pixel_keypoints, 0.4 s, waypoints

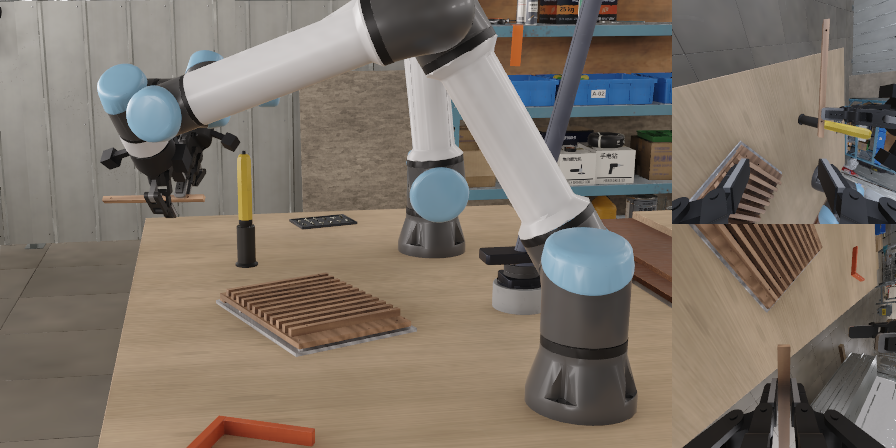R -293 -70 1811, -10 91 -41, -23 -42 -88, 12. L -286 -55 1653, 14 54 83, 11 -84 53, 70. Camera 539, 0 -97 -23

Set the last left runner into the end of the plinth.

R389364471379445461376436466 L319392501343422501332485501
